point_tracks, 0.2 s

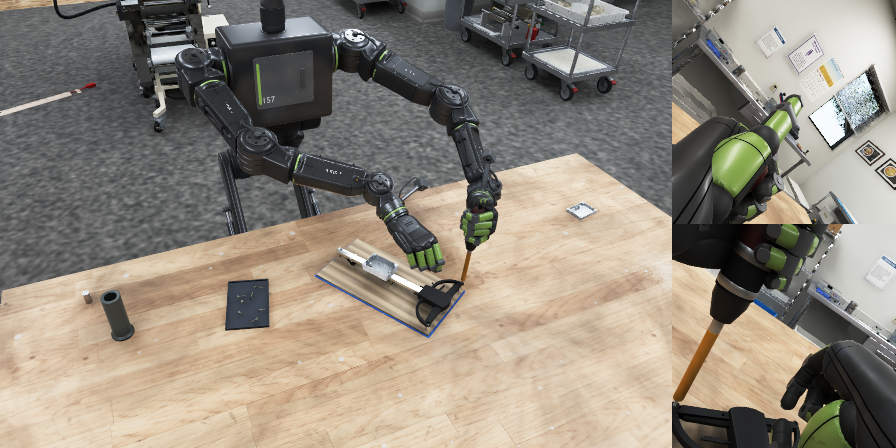R 211 107 1185, 29 91 30, 42 15 -89, 2, tips 18 35 107, 18 59 108, 7 44 75, -10 40 66, -21 39 60. L 247 -6 1099, -85 22 -49, -53 -40 75, 0, tips 68 -94 80, 22 -37 72, 5 -31 64, -11 -29 64, -29 -43 74. Base. Camera 907, 1 -79 -62
0: (416.3, 222.2, 1.150)
1: (426.9, 270.1, 1.195)
2: (432.6, 272.4, 1.176)
3: (0.018, 0.035, 0.107)
4: (0.018, 0.059, 0.108)
5: (0.007, 0.044, 0.075)
6: (-0.010, 0.040, 0.066)
7: (-0.021, 0.039, 0.060)
10: (495.3, 208.4, 1.158)
11: (451.3, 218.2, 1.107)
12: (458.0, 222.0, 1.092)
13: (0.068, -0.094, 0.080)
14: (0.022, -0.037, 0.072)
15: (0.005, -0.031, 0.064)
16: (-0.011, -0.029, 0.064)
17: (-0.029, -0.043, 0.074)
base: (0.000, 0.000, 0.000)

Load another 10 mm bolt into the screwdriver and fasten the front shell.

0: (416.3, 222.2, 1.150)
1: (427.0, 270.1, 1.195)
2: (432.5, 272.3, 1.176)
10: (495.0, 209.4, 1.159)
11: (451.0, 219.5, 1.108)
12: (457.7, 223.4, 1.093)
13: (0.065, -0.096, 0.080)
14: (0.022, -0.037, 0.069)
15: (0.005, -0.033, 0.060)
16: (-0.011, -0.031, 0.059)
17: (-0.029, -0.043, 0.073)
base: (0.000, 0.000, 0.001)
